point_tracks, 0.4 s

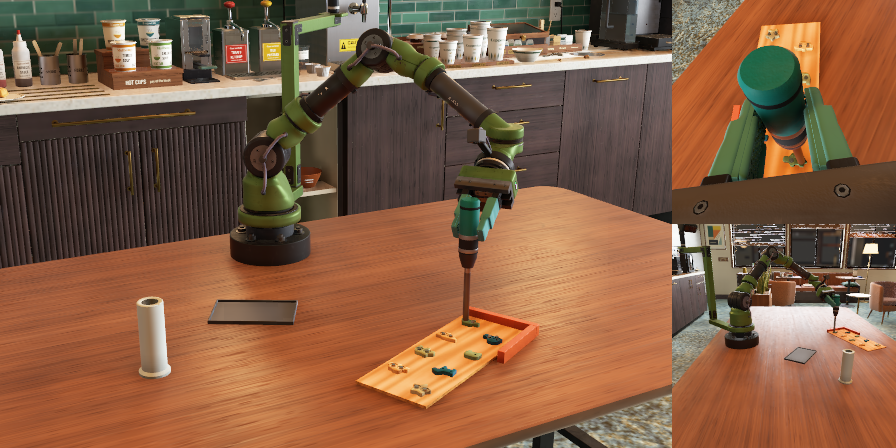R 220 8 1414, -38 74 -56, -89 -13 44, 32. Camera 605, 0 -95 -30
0: (489.3, 176.5, 1.481)
1: (484.1, 230.1, 1.402)
2: (453.6, 226.0, 1.425)

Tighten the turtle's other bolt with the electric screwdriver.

0: (488.7, 179.0, 1.482)
1: (473.6, 231.7, 1.411)
2: (462.0, 230.0, 1.420)
